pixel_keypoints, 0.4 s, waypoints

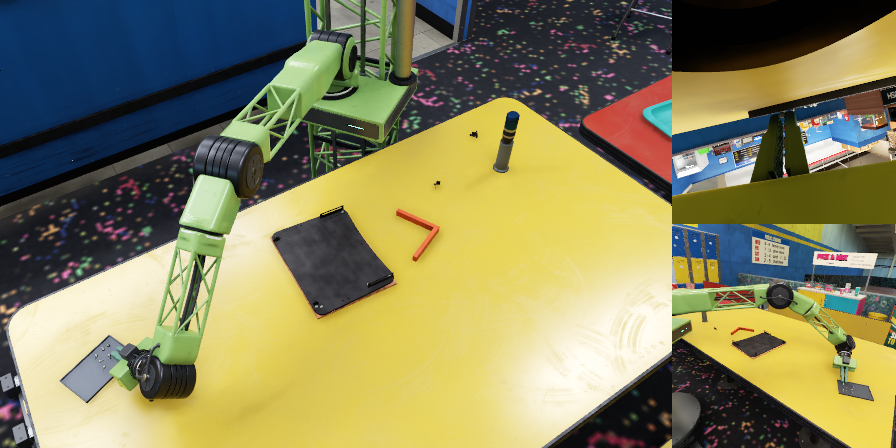R -520 303 1369, -71 -6 70, -58 61 -54, 5. Base. Camera 1971, -3 -68 -73

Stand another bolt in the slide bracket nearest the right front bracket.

R296683460275662461269670463 B500500500
